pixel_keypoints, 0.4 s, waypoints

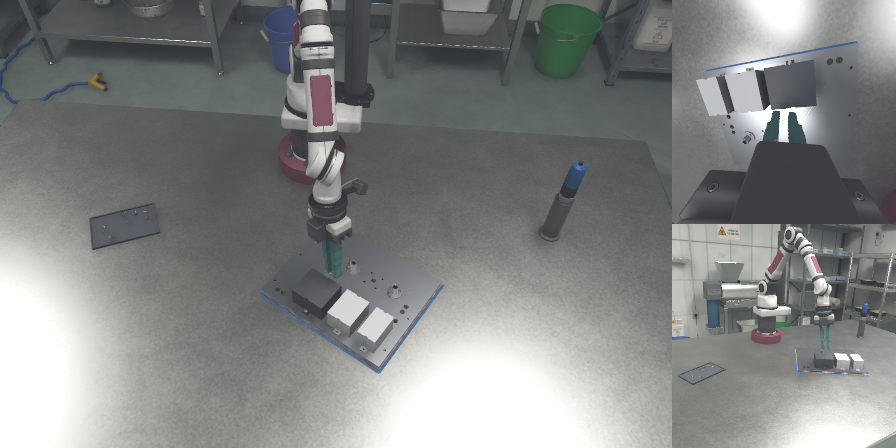R -5 87 1087, 6 77 63, -63 -46 62, 11. Camera 965, 0 -65 -76

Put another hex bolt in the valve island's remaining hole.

R429459539447542516445532523
